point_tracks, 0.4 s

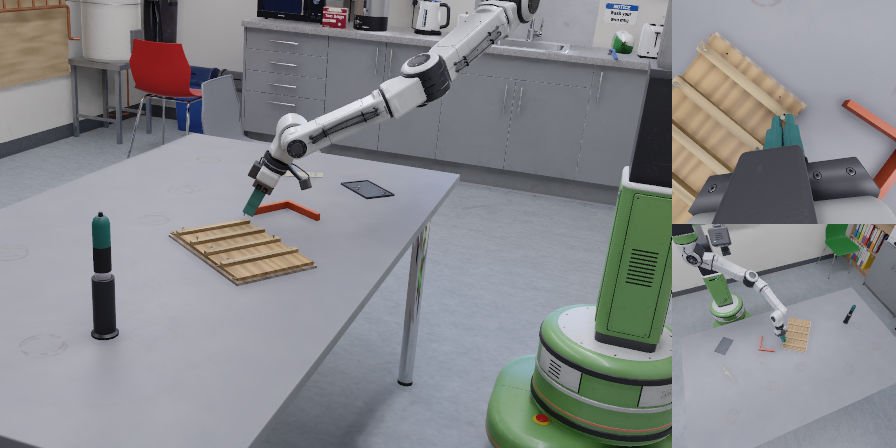R -210 -37 1913, -49 80 35, 8 -36 93, 6. Base. Camera 682, 7 -94 -34
0: (272.0, 167.7, 1.871)
1: (248.4, 209.8, 1.901)
2: (250.3, 206.1, 1.925)
base: (0.000, 0.000, 0.000)

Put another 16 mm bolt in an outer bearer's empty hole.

0: (271.7, 169.8, 1.873)
1: (248.0, 211.8, 1.903)
2: (249.8, 208.2, 1.927)
